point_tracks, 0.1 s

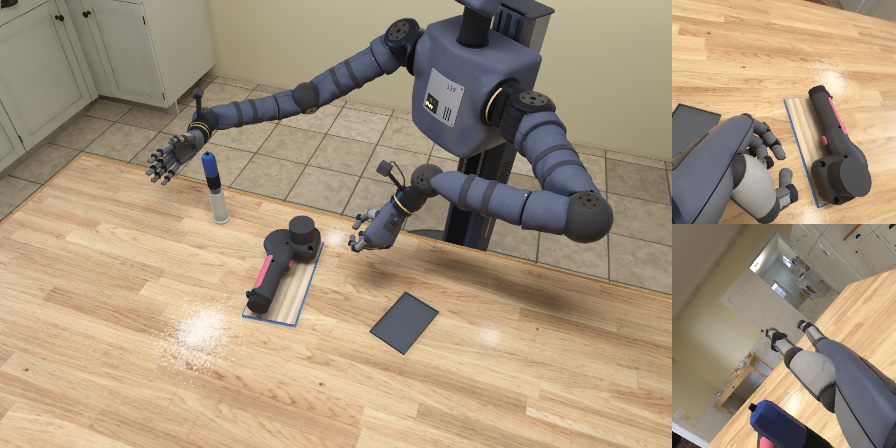R -352 -155 1300, 54 59 -60, -84 33 -43, 48, tips 68 88 87, 34 146 93, 5 157 98, -23 148 93, -50 124 82. L 37 21 1210, -61 13 78, 27 -89 36, 3, tips 18 -33 106, 18 -60 108, 6 -43 74, -10 -41 66, -21 -39 60. Base. Camera 1016, 0 -71 -70
0: (176.9, 137.3, 1.373)
1: (206.9, 157.0, 1.315)
2: (180.7, 164.6, 1.286)
3: (0.068, 0.088, 0.087)
4: (0.034, 0.146, 0.093)
5: (0.005, 0.157, 0.098)
6: (-0.023, 0.148, 0.093)
7: (-0.050, 0.124, 0.082)
10: (386.5, 225.5, 1.117)
11: (352.2, 227.7, 1.215)
12: (349.6, 236.7, 1.206)
13: (0.018, -0.033, 0.106)
14: (0.018, -0.060, 0.108)
15: (0.006, -0.043, 0.074)
16: (-0.010, -0.041, 0.066)
17: (-0.021, -0.039, 0.060)
base: (0.000, 0.000, 0.000)

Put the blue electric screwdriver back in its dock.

0: (175.9, 136.8, 1.373)
1: (205.8, 156.5, 1.315)
2: (179.5, 164.1, 1.285)
3: (0.068, 0.089, 0.086)
4: (0.034, 0.145, 0.093)
5: (0.006, 0.157, 0.098)
7: (-0.049, 0.124, 0.082)
10: (386.5, 225.5, 1.117)
11: (352.3, 227.6, 1.215)
12: (349.7, 236.9, 1.206)
15: (0.006, -0.044, 0.075)
17: (-0.021, -0.039, 0.059)
